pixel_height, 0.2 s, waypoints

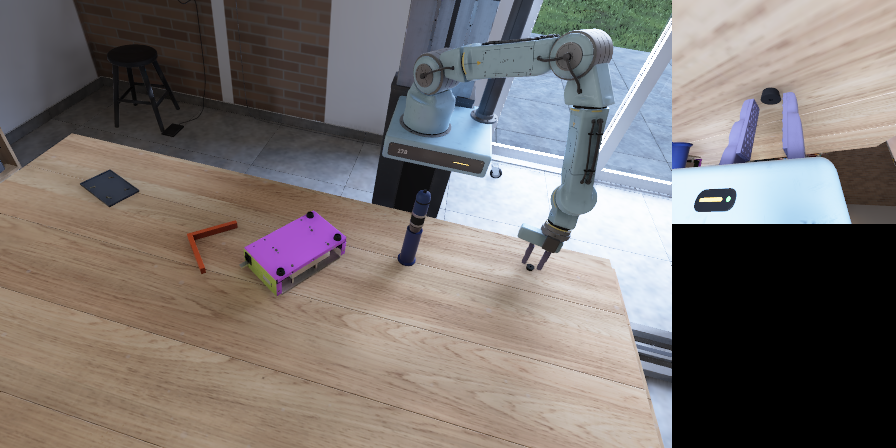R 590 802 735, -16 95 -27, 86 0 -51, 27. Base. Camera 825, 5 69 73, 100 -7 0

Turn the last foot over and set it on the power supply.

R536265016499500501499 B500500500
